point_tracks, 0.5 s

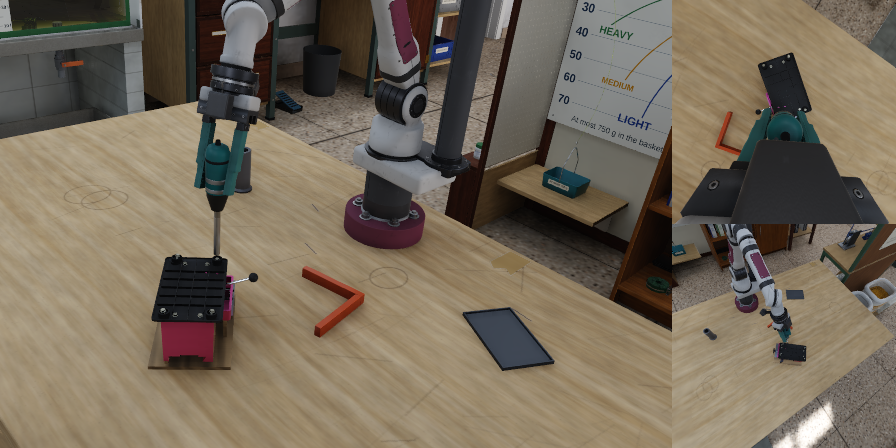R -181 -60 997, -21 96 17, -94 -24 24, 37. Camera 699, 9 -87 -49
0: (228.3, 103.1, 0.976)
1: (231.1, 187.1, 0.990)
2: (197.2, 178.4, 1.003)

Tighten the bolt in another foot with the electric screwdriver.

0: (224.0, 110.6, 0.876)
1: (223.8, 203.2, 0.890)
2: (192.6, 195.1, 0.901)
